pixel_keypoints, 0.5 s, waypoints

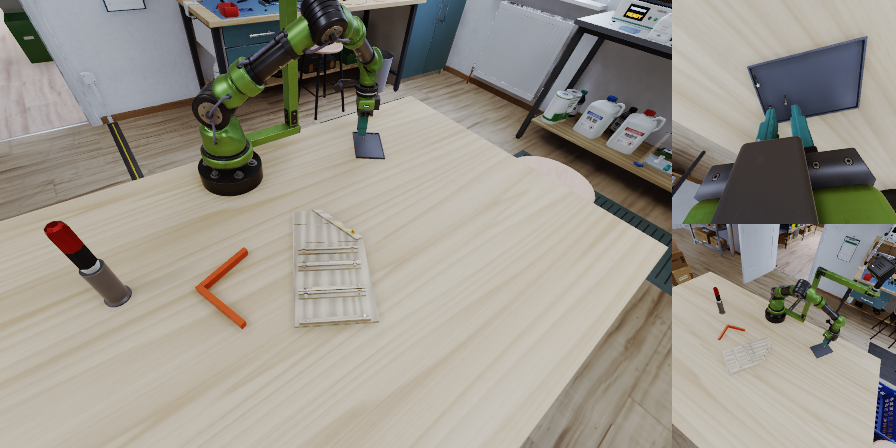R 87 -321 1031, -5 66 75, 0 75 -66, 22. Camera 584, 8 -66 -74

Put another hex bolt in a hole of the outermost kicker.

R529308502523356499524363505
